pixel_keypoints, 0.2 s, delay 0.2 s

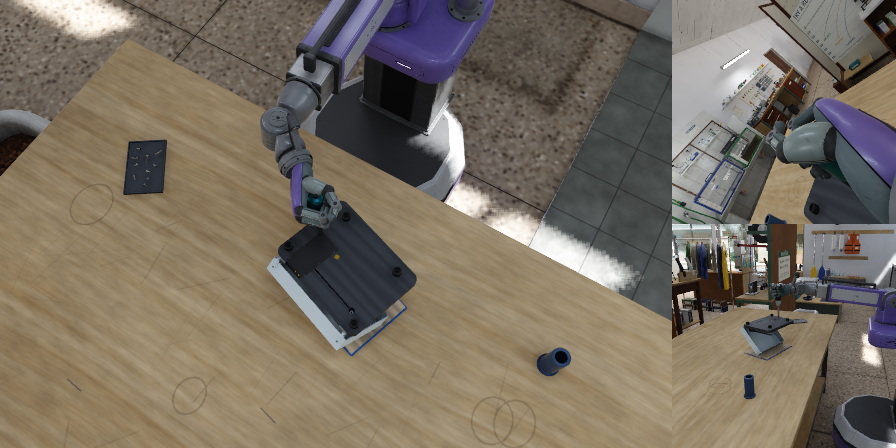R 16 -12 1042, 89 41 -22, -46 83 -32, 0, tips 38 65 101, 19 32 74, 5 29 74, -8 25 71, -22 30 72. Base. Camera 1300, -2 -39 -92

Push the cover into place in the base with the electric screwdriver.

R459451499522484500516498500t497501500i500500499m500499495r500502480l504499476 B500500500
